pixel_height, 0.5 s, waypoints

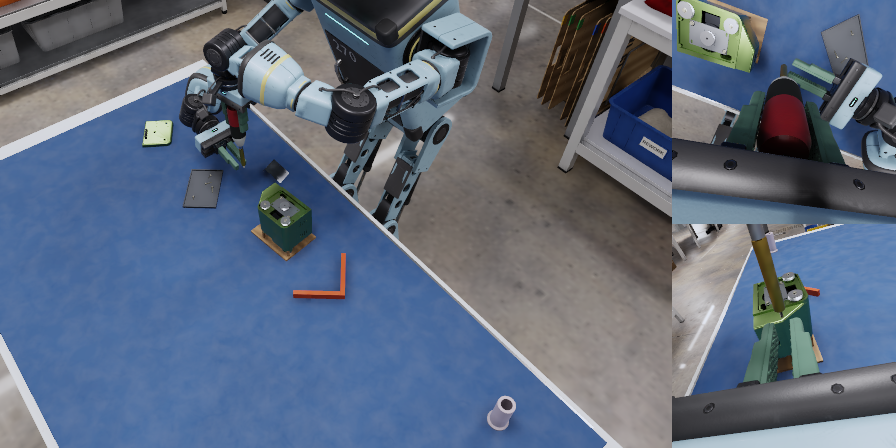R -250 1153 1130, 64 22 -73, -75 0 -66, 14. L -234 996 1112, 0 100 -1, -78 0 63, 37. Base. Camera 1329, 1 78 63, 100 -1 0

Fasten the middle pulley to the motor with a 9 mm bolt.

R231154182500500500500 L247129333501518500490 B500500500
